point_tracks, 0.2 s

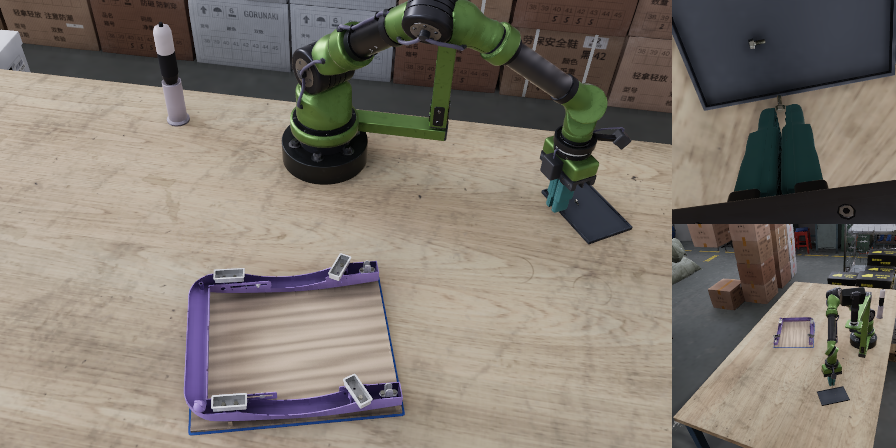R 403 -40 1340, 1 71 71, 38 65 -65, 6. Camera 961, 0 -70 -71
0: (571.0, 149.7, 1.255)
1: (552.5, 196.3, 1.349)
2: (560.8, 205.5, 1.331)

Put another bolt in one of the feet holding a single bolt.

0: (569.0, 139.3, 1.227)
1: (548.7, 189.1, 1.318)
2: (555.9, 197.6, 1.302)
